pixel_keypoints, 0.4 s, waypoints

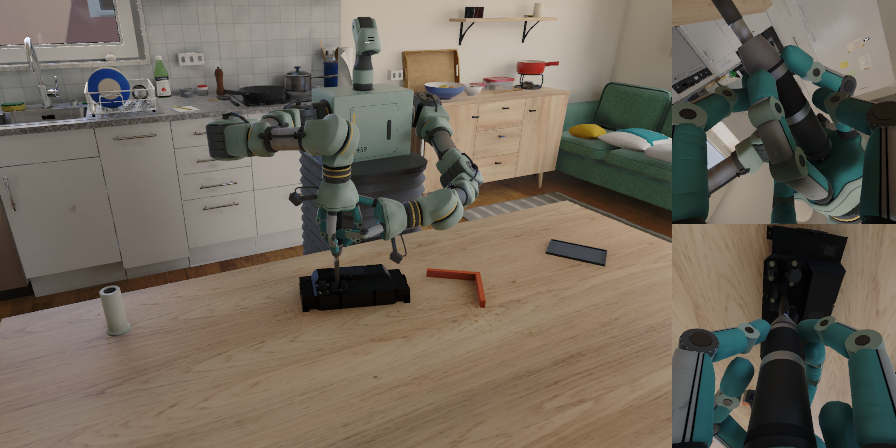R 3 41 1058, 1 91 42, 25 -41 88, 23, tips 0 -22 146, 18 10 145, -15 8 144. L 5 5 1051, -98 16 -10, 16 41 -90, 53, tips 0 36 146, 29 -18 146, -29 -17 146. Base. Camera 625, -1 -91 -41

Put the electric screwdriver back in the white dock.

R500451499499531506502522493t500522489i476484484m522487485 L554489500504514497499491503t500499500i501499500m497500501 B500500500
